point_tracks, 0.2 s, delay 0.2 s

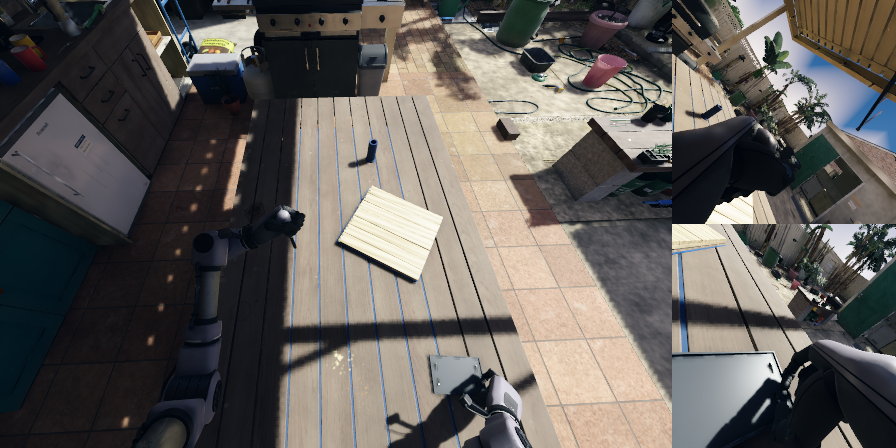R 405 461 676, 0 50 87, 75 -57 33, 6, tips 16 32 108, 22 61 109, 5 44 74, -11 40 66, -27 38 60. L -72 7 594, 93 24 -27, -34 85 -40, 0, tips 35 -63 103, 21 -37 69, 5 -36 68, -11 -32 63, -26 -32 57. Base. Head 0 60. Camera 1584, 0 -50 -87
0: (505.0, 391.7, 0.572)
1: (476.1, 390.5, 0.672)
2: (481.3, 383.3, 0.681)
3: (0.016, 0.032, 0.108)
4: (0.022, 0.061, 0.109)
5: (0.005, 0.044, 0.074)
6: (-0.011, 0.040, 0.066)
7: (-0.027, 0.038, 0.060)
10: (264.4, 214.6, 0.626)
11: (304.2, 229.4, 0.590)
12: (307.3, 222.4, 0.598)
13: (0.035, -0.063, 0.103)
14: (0.021, -0.037, 0.069)
15: (0.005, -0.036, 0.068)
16: (-0.011, -0.032, 0.063)
17: (-0.026, -0.032, 0.057)
base: (0.000, 0.000, 0.000)
head: (-0.002, 1.048)

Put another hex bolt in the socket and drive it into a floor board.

0: (503.2, 391.1, 0.578)
1: (474.9, 390.0, 0.678)
2: (480.0, 382.8, 0.687)
3: (0.016, 0.031, 0.109)
6: (-0.011, 0.040, 0.067)
10: (264.3, 214.3, 0.626)
11: (304.1, 229.2, 0.590)
12: (307.3, 222.3, 0.598)
13: (0.034, -0.065, 0.102)
14: (0.019, -0.044, 0.056)
15: (0.008, -0.043, 0.058)
16: (-0.009, -0.044, 0.054)
17: (-0.025, -0.042, 0.048)
